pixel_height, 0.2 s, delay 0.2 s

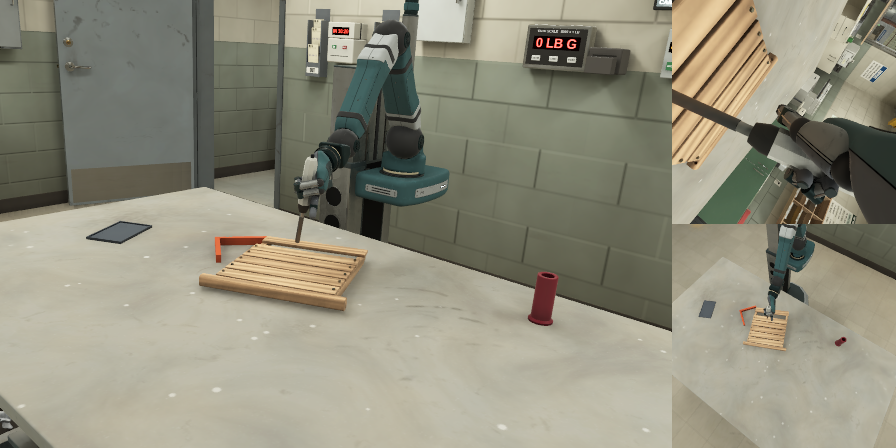R -97 320 1254, -87 29 -39, 43 10 -90, 0, tips 65 96 79, 22 32 68, 4 34 59. Base. Camera 501, 2 29 96, 100 -6 0

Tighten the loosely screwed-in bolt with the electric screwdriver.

R321195182486490487500t499500501i501502495m500505496
